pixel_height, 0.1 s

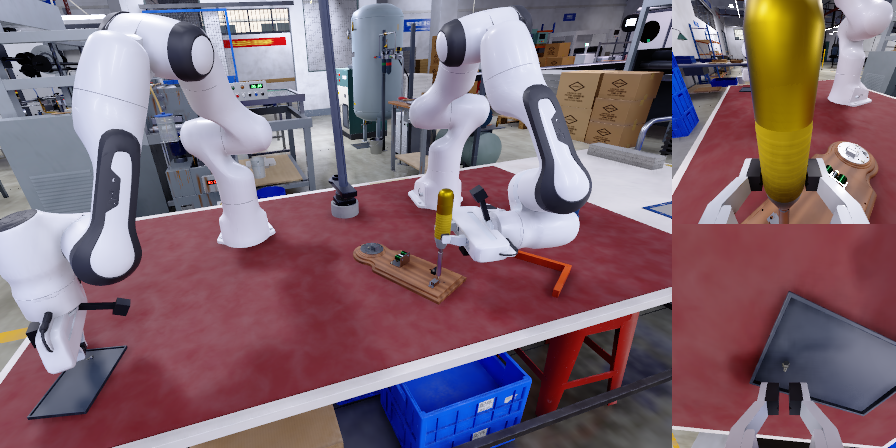R -533 486 489, 0 100 0, 47 0 -88, 8. L 223 370 678, -100 -1 -1, -1 0 100, 33. Camera 519, -2 44 90, 100 6 0

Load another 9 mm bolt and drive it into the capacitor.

R079349031500503500501 L443232149500500500467
